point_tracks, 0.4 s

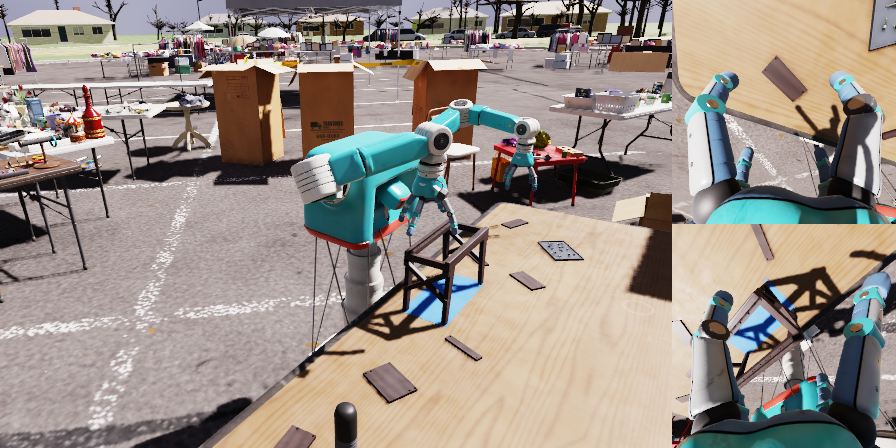R 227 -1 1157, 2 92 38, -80 -21 56, 126, tips 0 -72 123, 92 0 112, 0 72 124, -92 0 112. L 709 -155 1800, 2 93 38, 51 32 -80, 120, tips 0 67 123, 67 0 123, 0 -66 123, -66 0 123. Base. Camera 722, -2 -93 -38
0: (429.1, 176.3, 1.112)
1: (454.0, 229.3, 1.117)
2: (400.4, 216.7, 1.198)
3: (0.000, -0.072, 0.123)
4: (0.092, 0.000, 0.112)
5: (0.000, 0.072, 0.124)
6: (-0.092, 0.000, 0.112)
10: (522.6, 152.4, 1.755)
11: (533.9, 187.5, 1.744)
12: (504.0, 178.5, 1.856)
13: (0.000, 0.067, 0.123)
14: (0.067, 0.000, 0.123)
15: (0.000, -0.066, 0.123)
16: (-0.066, 0.000, 0.123)
base: (0.000, 0.000, 0.000)

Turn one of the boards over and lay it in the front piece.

3: (0.000, -0.072, 0.124)
4: (0.095, 0.000, 0.109)
6: (-0.095, 0.000, 0.109)
10: (520.8, 166.7, 1.775)
11: (531.9, 201.5, 1.764)
12: (502.5, 191.8, 1.876)
14: (0.066, 0.000, 0.124)
15: (0.000, -0.066, 0.124)
16: (-0.066, 0.000, 0.124)
